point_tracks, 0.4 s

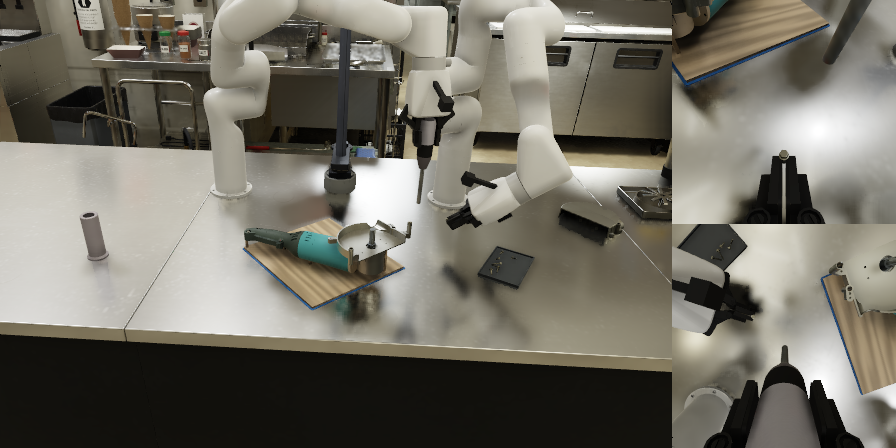R 214 -208 1209, 3 95 32, -96 11 -24, 37. L 303 -10 1278, -78 46 42, 5 -63 78, 2. Camera 674, 3 -88 -48
0: (427.2, 82.4, 1.170)
1: (436.7, 134.1, 1.216)
2: (414.2, 135.8, 1.202)
10: (500.6, 196.0, 1.227)
11: (455.8, 216.2, 1.286)
12: (457.0, 221.7, 1.269)

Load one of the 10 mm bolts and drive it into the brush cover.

0: (426.9, 82.0, 1.169)
1: (429.1, 134.3, 1.210)
2: (421.3, 134.9, 1.206)
10: (489.1, 199.3, 1.251)
11: (441.5, 210.5, 1.303)
12: (442.2, 216.2, 1.289)
